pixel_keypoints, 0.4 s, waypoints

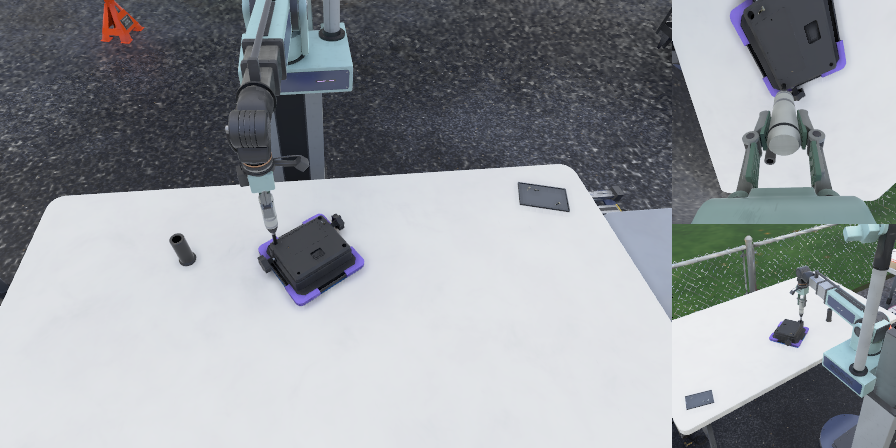R -163 -44 939, 1 61 80, 24 77 -59, 33. Base. Camera 949, 0 -61 -79

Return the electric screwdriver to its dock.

R423418502430462499432482505
